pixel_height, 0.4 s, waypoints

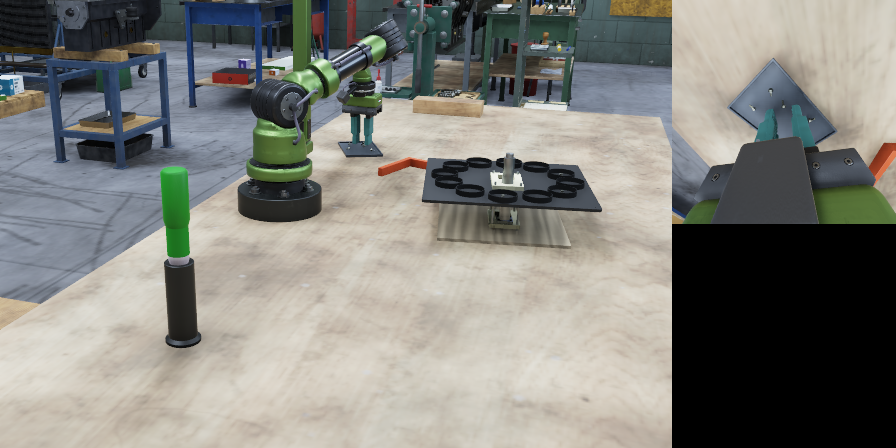R 76 477 2036, 3 100 6, 91 0 -41, 24. Camera 504, 0 33 94, 100 -1 0

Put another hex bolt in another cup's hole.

R361141020500499500491
